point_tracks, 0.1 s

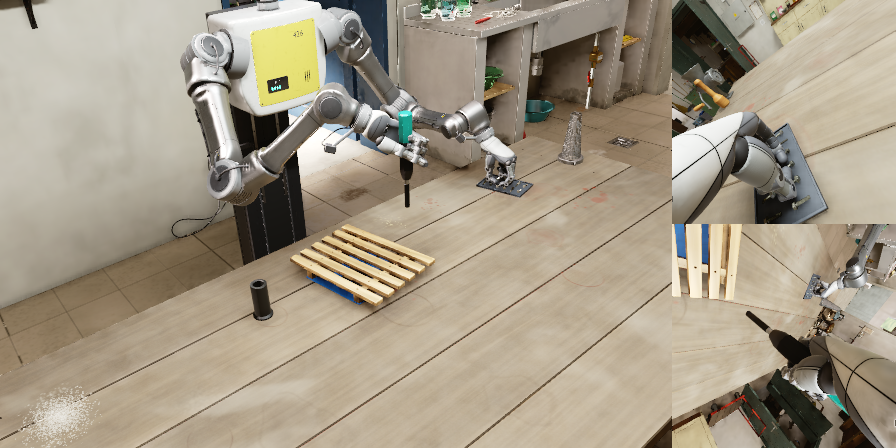R 187 -137 1289, 71 54 -46, 55 -1 83, 0, tips 25 81 121, 25 87 106, 6 53 84, -13 48 79. L 512 -125 1874, 8 86 50, -79 -25 56, 0, tips 18 -39 122, 19 -62 124, 6 -47 80, -11 -43 71. Base. Camera 876, -7 -86 -50
0: (380.5, 133.9, 1.345)
1: (419.6, 159.4, 1.281)
2: (423.6, 160.2, 1.297)
3: (0.025, 0.081, 0.121)
4: (0.025, 0.087, 0.106)
5: (0.006, 0.053, 0.084)
6: (-0.013, 0.048, 0.079)
10: (500.1, 147.8, 1.814)
11: (494.7, 182.5, 1.880)
12: (500.7, 183.8, 1.869)
13: (0.018, -0.039, 0.122)
14: (0.019, -0.062, 0.124)
15: (0.006, -0.047, 0.080)
16: (-0.011, -0.043, 0.071)
base: (0.000, 0.000, 0.000)

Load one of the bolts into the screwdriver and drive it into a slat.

0: (380.5, 133.4, 1.344)
1: (419.5, 159.2, 1.280)
2: (423.5, 159.9, 1.297)
3: (0.028, 0.096, 0.109)
4: (0.025, 0.079, 0.104)
5: (0.006, 0.052, 0.080)
6: (-0.013, 0.049, 0.076)
10: (499.9, 148.9, 1.816)
11: (494.6, 183.5, 1.882)
12: (500.5, 184.9, 1.870)
13: (0.018, -0.039, 0.123)
15: (0.007, -0.046, 0.080)
